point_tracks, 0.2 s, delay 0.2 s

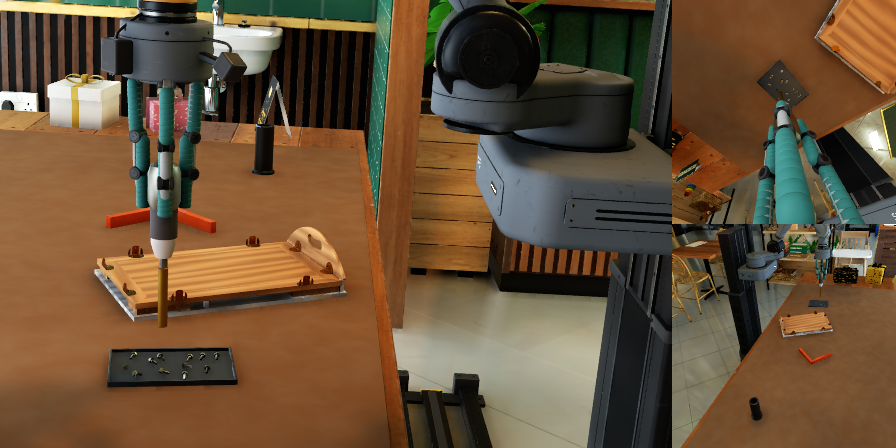R -193 -29 1191, -6 96 27, -18 -28 94, 37. Base. Camera 528, 6 -96 -28
0: (165.0, 91.5, 1.158)
1: (164.0, 204.1, 1.164)
2: (162.7, 191.1, 1.218)
base: (0.000, 0.000, 0.000)

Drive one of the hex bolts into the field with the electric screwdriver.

0: (147.4, 102.7, 1.148)
1: (156.3, 213.3, 1.168)
2: (137.1, 204.9, 1.196)
